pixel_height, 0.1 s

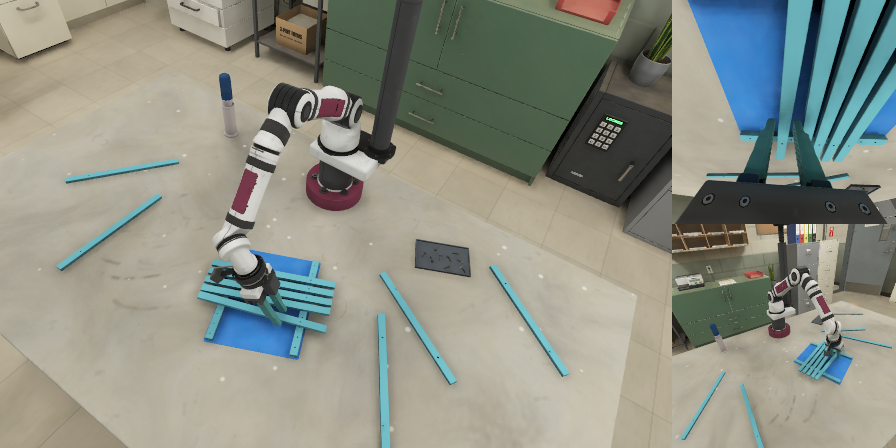R -54 872 474, 36 93 -9, 24 0 97, 26. Camera 902, 7 75 65, 100 -9 0

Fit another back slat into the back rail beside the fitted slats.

R278312040
